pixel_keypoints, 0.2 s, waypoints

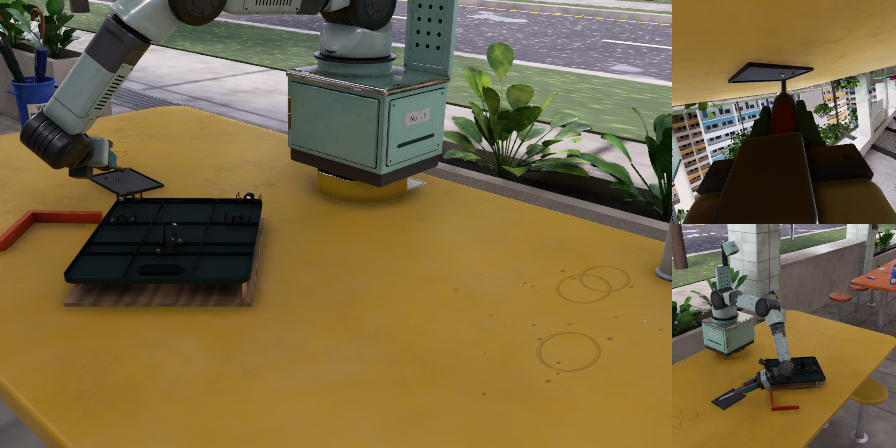R -457 -123 1292, -2 6 100, -100 -2 -1, 35. Camera 479, 2 -92 -39

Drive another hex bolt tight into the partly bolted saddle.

R249384501280398501257404499
